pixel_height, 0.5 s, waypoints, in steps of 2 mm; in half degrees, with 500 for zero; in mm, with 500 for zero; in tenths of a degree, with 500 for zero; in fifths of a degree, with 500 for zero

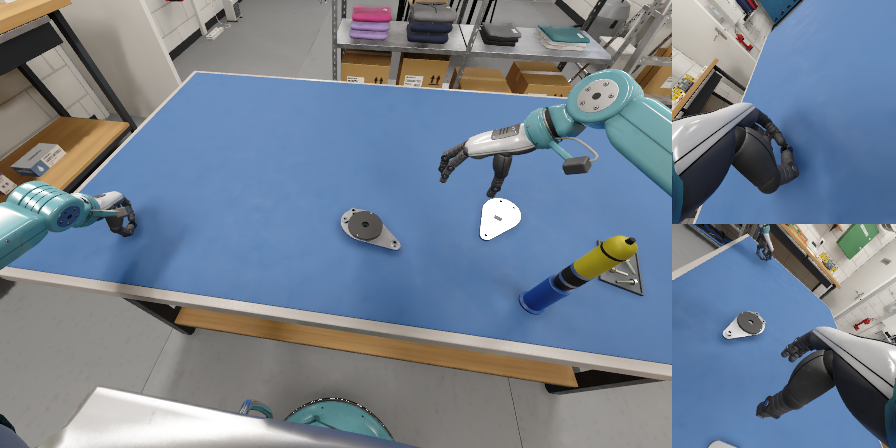R 271 392 395, 0 100 1, -88 0 48, 80, tips 16 1 126, 21 95 126, 4 97 125. L -501 537 393, 0 100 0, 36 0 -93, 4, tips 18 -33 106, 18 -60 107, 7 -45 63. Base. Head 9 53. Camera 1299, 0 80 60, 100 0 0

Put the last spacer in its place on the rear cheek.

R468182454500500500501t500500500i500500500m500500500 L135217398501509499496t500495498i501505498m500500500 B500500500
